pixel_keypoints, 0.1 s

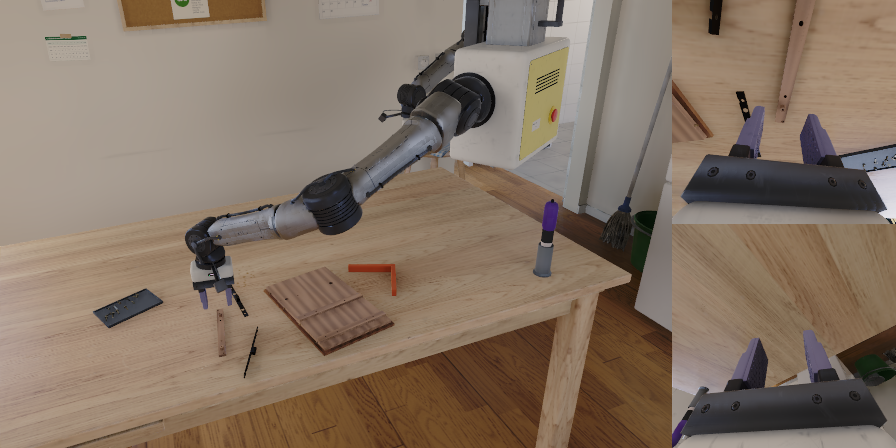R 261 -276 1830, 4 90 43, 17 -43 89, 46. L -290 184 1275, 4 90 43, -97 13 -19, 46. Base. Camera 763, -4 -90 -43

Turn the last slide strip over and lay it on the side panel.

L374547500371613501392608499 B500500500
